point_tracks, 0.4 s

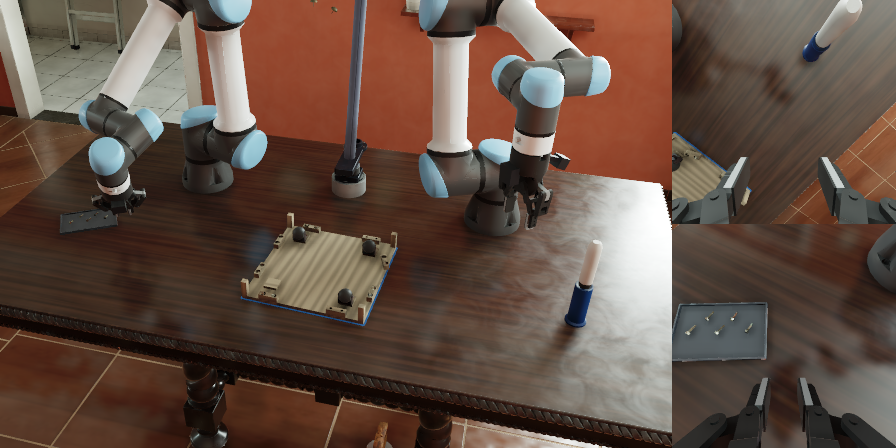R -555 -40 1821, -14 42 90, 96 -15 22, 26. L 376 -25 1430, 0 82 57, 43 51 -74, 63. Camera 1075, 1 -83 -56
0: (115.1, 186.4, 1.714)
1: (112.5, 209.0, 1.816)
2: (130.7, 206.5, 1.826)
10: (528.2, 159.3, 1.362)
11: (531.8, 221.1, 1.399)
12: (506.5, 200.9, 1.461)

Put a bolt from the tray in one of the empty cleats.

0: (75.6, 197.7, 1.715)
1: (81.2, 207.5, 1.831)
2: (99.0, 207.1, 1.834)
10: (528.2, 159.4, 1.362)
11: (531.8, 221.2, 1.399)
12: (506.5, 200.9, 1.461)
